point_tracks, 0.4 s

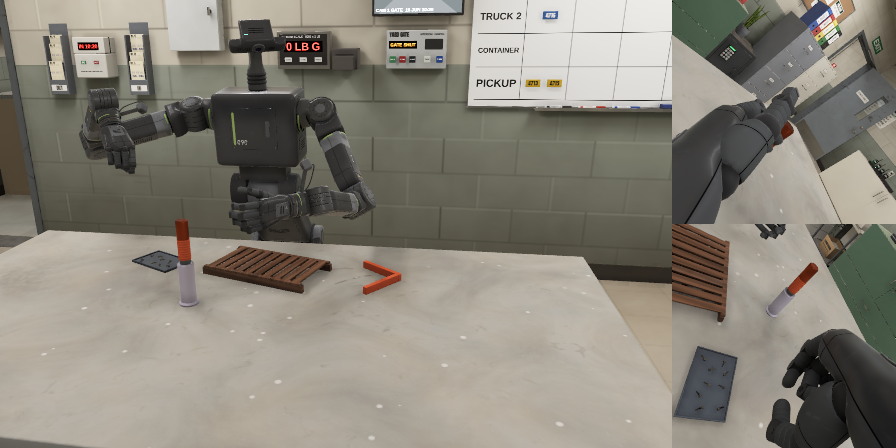R -580 -138 1614, 1 95 31, 58 25 -77, 4, tips 17 33 106, 18 61 108, 6 43 74, -10 40 66, -21 39 60. L -255 -49 1438, -99 -4 16, 17 -31 94, 0, tips 65 -95 80, 23 -80 105, 5 -84 111, -13 -78 106, -32 -69 91. Base. Camera 618, -1 -95 -31
0: (121.9, 130.5, 1.577)
1: (125.9, 172.7, 1.623)
2: (128.6, 174.3, 1.605)
3: (0.017, 0.033, 0.106)
4: (0.018, 0.061, 0.108)
5: (0.006, 0.043, 0.074)
6: (-0.010, 0.040, 0.066)
7: (-0.021, 0.039, 0.060)
10: (279.3, 205.1, 1.419)
11: (233.8, 202.2, 1.448)
12: (231.1, 204.5, 1.429)
13: (0.065, -0.095, 0.080)
14: (0.023, -0.080, 0.105)
15: (0.005, -0.084, 0.111)
16: (-0.013, -0.078, 0.106)
17: (-0.032, -0.069, 0.091)
base: (0.000, 0.000, 0.000)

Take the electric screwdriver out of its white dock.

0: (121.9, 130.5, 1.577)
1: (125.8, 172.7, 1.624)
2: (128.5, 174.3, 1.605)
4: (0.018, 0.062, 0.108)
5: (0.006, 0.043, 0.075)
10: (280.0, 209.6, 1.395)
11: (233.4, 207.0, 1.422)
12: (230.8, 209.3, 1.403)
14: (0.023, -0.081, 0.105)
16: (-0.013, -0.077, 0.106)
